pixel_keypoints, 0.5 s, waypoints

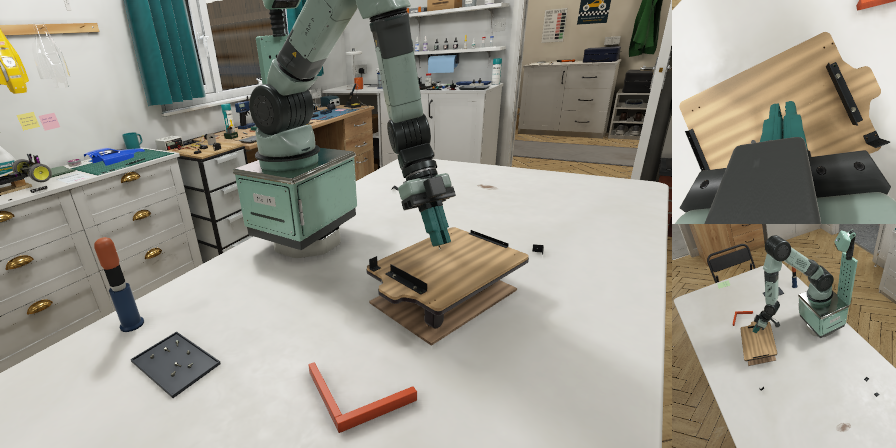R 204 29 799, 26 96 -13, -93 21 -29, 6. Camera 517, -8 -91 -41

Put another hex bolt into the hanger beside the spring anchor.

R558452436570535504564542498
